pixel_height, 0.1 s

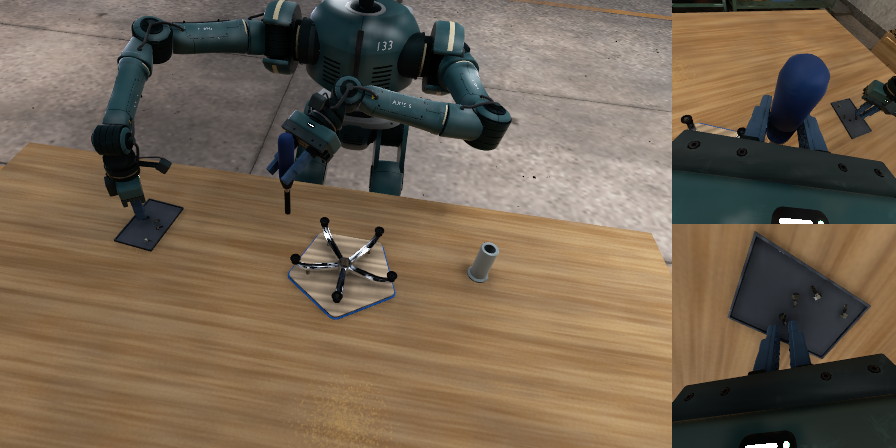R -419 777 741, 0 100 0, 43 0 -90, 13. L -73 566 662, -60 47 -65, -73 0 68, 31. Base. Camera 808, 5 73 68, 100 -6 0

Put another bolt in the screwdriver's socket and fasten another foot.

R139212027500498501500 L279171242500500500469 B500500500
